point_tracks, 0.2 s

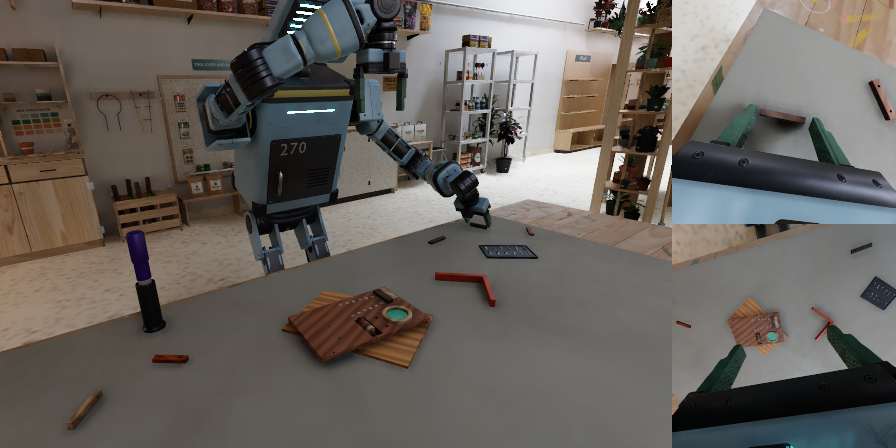R 106 -277 886, 3 95 32, 83 -20 52, 110. L 526 -10 1396, 47 60 65, 70 20 -69, 72. Base. Camera 472, -3 -95 -31
0: (380.6, 49.8, 0.849)
1: (358.1, 106.6, 0.853)
2: (400.7, 104.5, 0.920)
10: (469.3, 199.7, 1.318)
11: (488.9, 222.8, 1.365)
12: (465.3, 217.9, 1.427)
base: (0.000, 0.000, 0.000)

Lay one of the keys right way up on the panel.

10: (468.7, 201.6, 1.320)
11: (488.4, 224.7, 1.367)
12: (464.8, 219.7, 1.429)
